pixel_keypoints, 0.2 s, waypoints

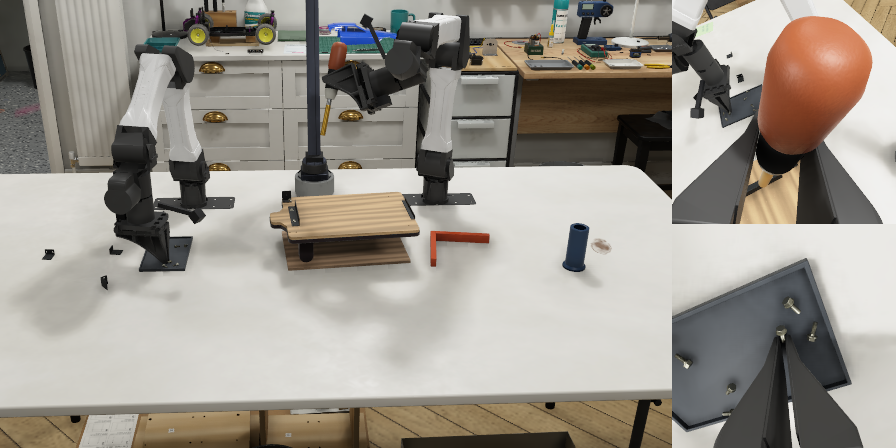R -363 72 1702, 0 90 44, -16 44 -89, 5. L -13 -306 1696, -91 27 31, 32 0 95, 29. Camera 835, 0 -90 -44

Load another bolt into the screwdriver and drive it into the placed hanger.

R325473499333545500329553500 L545255499496286497489281503
